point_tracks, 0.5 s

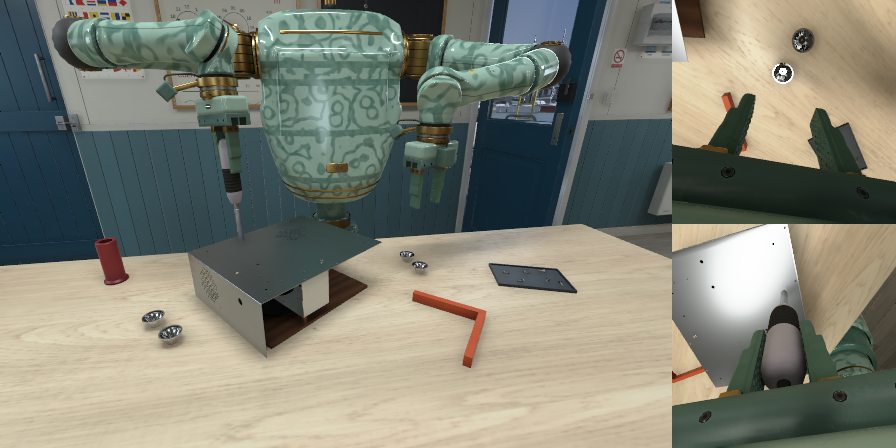R -202 -111 600, 5 94 33, -72 -20 67, 31. L 190 -52 669, -1 92 38, 81 -22 54, 54. Base. Camera 364, -1 -94 -35
0: (218.8, 97.3, 0.561)
1: (236.1, 165.7, 0.583)
2: (222.9, 163.8, 0.617)
10: (431.6, 140.8, 0.623)
11: (435.5, 195.6, 0.689)
12: (412.7, 201.6, 0.649)
base: (0.000, 0.000, 0.000)

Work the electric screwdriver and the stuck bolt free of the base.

0: (217.3, 97.3, 0.556)
1: (237.8, 165.4, 0.586)
2: (221.7, 165.1, 0.606)
10: (431.9, 141.0, 0.622)
11: (435.8, 195.8, 0.688)
12: (412.9, 201.9, 0.648)
